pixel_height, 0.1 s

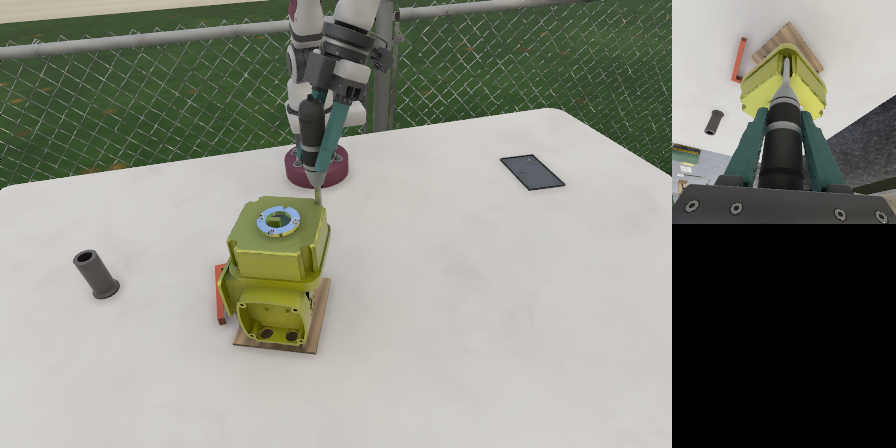R -44 282 476, -33 91 -25, 59 -1 -80, 36. Camera 561, -2 65 76, 100 4 0

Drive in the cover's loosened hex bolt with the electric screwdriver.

R312156279500500500464
